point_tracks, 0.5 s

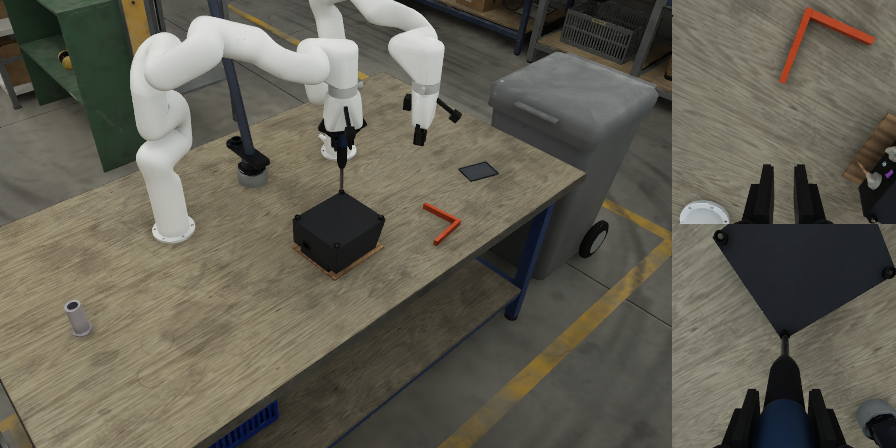R 18 -230 1619, 0 75 66, -98 13 -15, 34. L 245 -257 1708, -1 77 64, -34 60 -73, 14. Camera 1172, 1 -76 -65
0: (341.7, 101.0, 1.539)
1: (351.0, 138.6, 1.623)
2: (331.8, 140.7, 1.615)
10: (423.5, 97.4, 1.632)
11: (417.9, 137.6, 1.696)
12: (420.7, 131.9, 1.721)

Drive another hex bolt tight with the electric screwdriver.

0: (341.9, 101.7, 1.541)
1: (345.1, 139.9, 1.621)
2: (338.0, 140.7, 1.618)
10: (423.4, 97.4, 1.632)
11: (417.8, 137.6, 1.696)
12: (420.6, 131.9, 1.720)
